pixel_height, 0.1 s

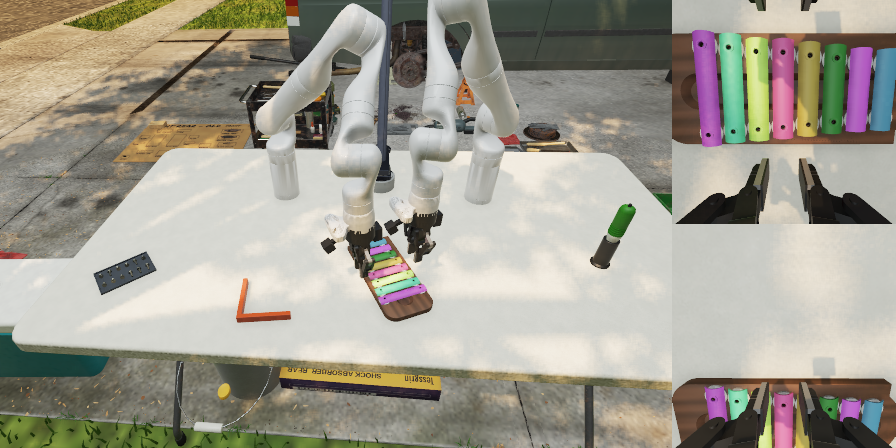R 40 724 731, 4 100 1, -33 0 94, 30. L 187 723 782, -4 100 -1, -33 0 94, 30. Camera 790, -2 62 78, 100 3 0

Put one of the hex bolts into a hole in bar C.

R360263072500500500500 L415248072
